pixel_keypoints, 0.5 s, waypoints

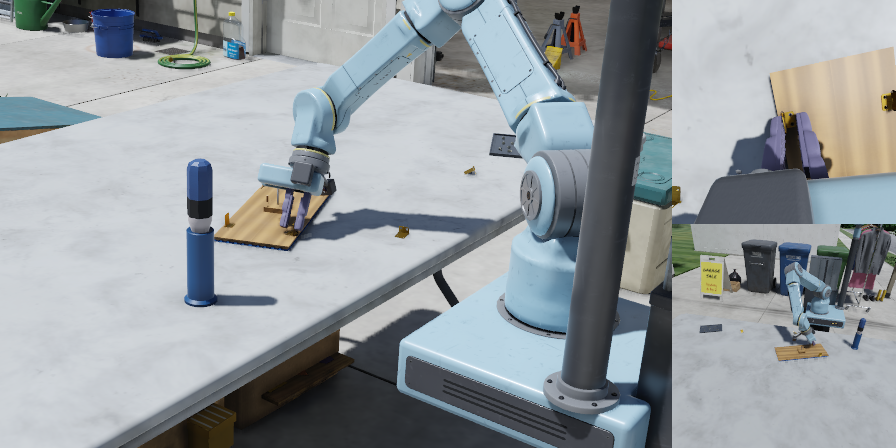R -66 -3 1762, -22 97 -15, -96 -19 19, 13. Base. Camera 680, 4 -93 -37

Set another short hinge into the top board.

R476389499468494499452489499 B500500500
